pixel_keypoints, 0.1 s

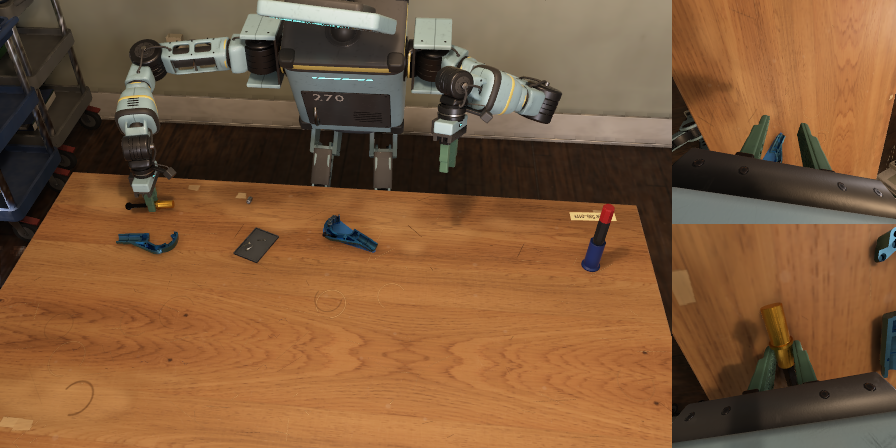R -541 -59 2084, 3 73 68, -4 69 -73, 23. L 281 -149 1774, -1 92 40, -49 34 -80, 40. Base. Camera 2157, -3 -72 -69

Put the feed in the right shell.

R309421500318465495317471504 L613341500602418491616402509
